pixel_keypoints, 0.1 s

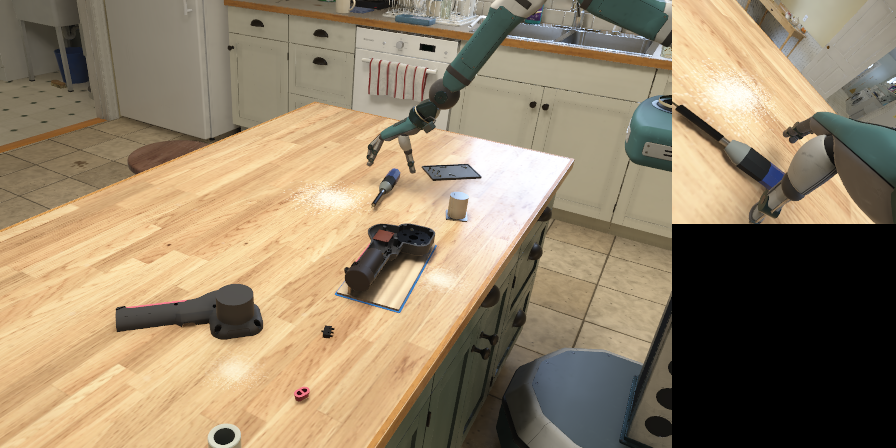R 148 -158 1550, -4 88 47, -92 -22 32, 96, tips 15 -12 123, 24 105 124, 7 106 126. Base. Camera 653, 4 -88 -47

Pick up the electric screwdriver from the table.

R558348500574418500534406500t500508501i500494500m500494500 B500500500
